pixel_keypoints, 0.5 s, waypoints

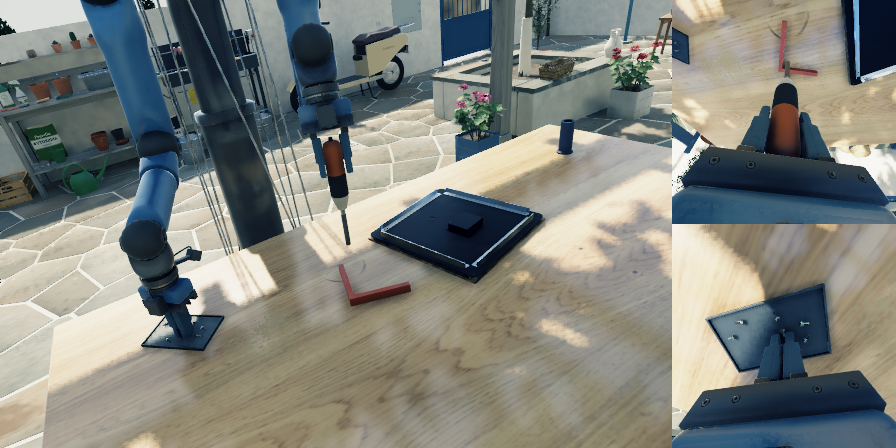R -317 220 872, 15 86 49, 94 3 -34, 7. L 0 -104 792, 19 96 20, 98 -20 2, 39. Base. Camera 1342, -16 -86 -49

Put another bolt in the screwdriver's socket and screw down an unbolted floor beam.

R324574489338641491351643488 L486319499512411499487419499 B500500500
